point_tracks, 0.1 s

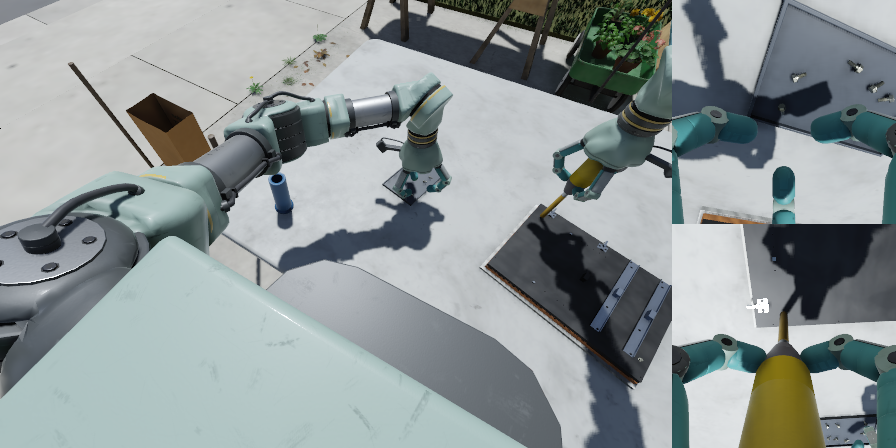R 485 -78 596, 1 54 84, -99 15 -8, 28, tips 0 -23 131, 19 11 132, -19 11 132. L 203 -89 729, 16 58 80, -9 -80 59, 43, tips 0 30 133, 26 -15 133, -26 -15 133. Base. Head 30 59. Camera 1372, 0 -52 -86
0: (620.9, 138.7, 0.495)
1: (584.1, 183.1, 0.598)
2: (562.3, 186.3, 0.595)
3: (0.000, -0.023, 0.131)
4: (0.019, 0.011, 0.132)
5: (-0.019, 0.011, 0.132)
10: (419.9, 149.5, 0.633)
11: (413.3, 178.1, 0.748)
12: (419.8, 196.6, 0.710)
13: (0.000, 0.030, 0.133)
14: (0.026, -0.015, 0.133)
15: (-0.026, -0.015, 0.133)
base: (0.000, 0.000, 0.000)
head: (0.523, 1.021)

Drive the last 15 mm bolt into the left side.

0: (620.8, 138.7, 0.495)
1: (581.0, 183.5, 0.598)
2: (565.8, 185.8, 0.595)
3: (0.001, -0.004, 0.117)
4: (-0.007, -0.007, 0.108)
5: (0.004, -0.002, 0.113)
10: (419.9, 149.6, 0.633)
11: (413.3, 178.1, 0.748)
12: (419.8, 196.6, 0.710)
14: (0.026, -0.015, 0.132)
head: (0.521, 1.021)
